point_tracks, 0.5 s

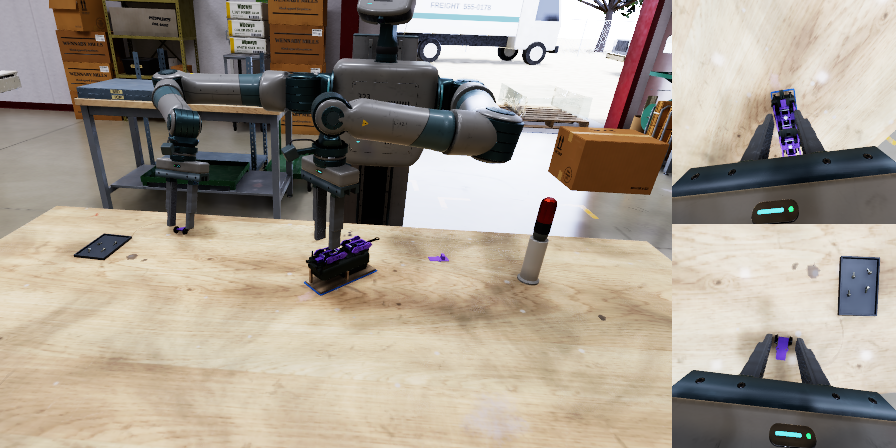R -413 -3 1115, -10 98 17, -96 -14 23, 44. L -19 30 883, -4 90 44, -62 -36 69, 39. Base. Camera 527, 4 -90 -44
0: (181.4, 176.9, 1.094)
1: (190.3, 223.6, 1.108)
2: (169.1, 220.3, 1.122)
10: (327.8, 183.6, 0.831)
11: (317.8, 231.9, 0.903)
12: (334.8, 242.6, 0.863)
base: (0.000, 0.000, 0.000)

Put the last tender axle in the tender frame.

0: (181.0, 178.0, 1.094)
1: (187.2, 224.4, 1.110)
2: (171.4, 221.8, 1.120)
10: (378.9, 173.8, 0.859)
11: (367.6, 221.3, 0.933)
12: (381.5, 231.5, 0.890)
